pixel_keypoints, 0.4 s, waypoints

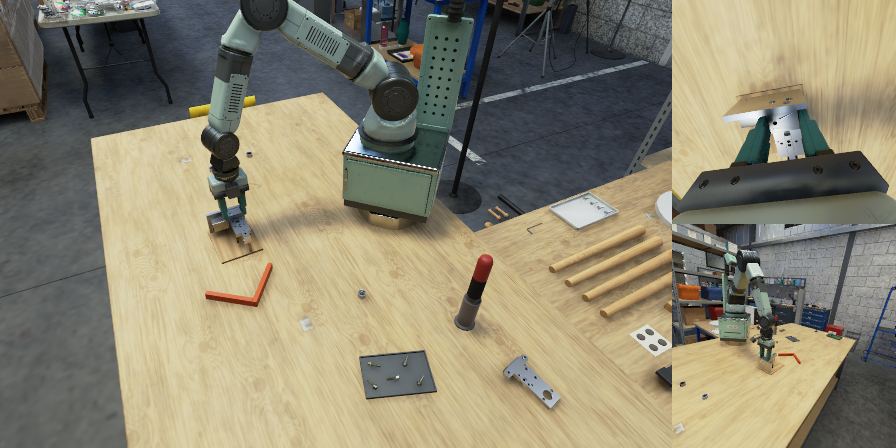R -286 -35 1198, -1 76 66, 88 -31 36, 42. Camera 841, 1 -75 -66

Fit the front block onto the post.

R392431504389487506407479503
